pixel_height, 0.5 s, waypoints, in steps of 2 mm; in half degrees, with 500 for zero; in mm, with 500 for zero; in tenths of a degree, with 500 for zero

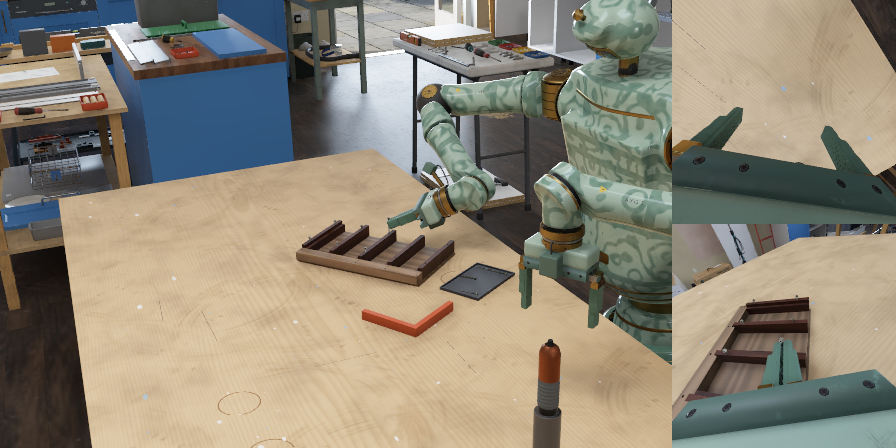R 90 771 1886, -87 43 25, 28 0 96, 2. L 329 696 1282, 0 100 0, 76 0 -65, 110. Base. Camera 1598, -2 38 93, 100 6 0

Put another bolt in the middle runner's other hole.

R393224410500500500499 L558309451500500500501 B500500500
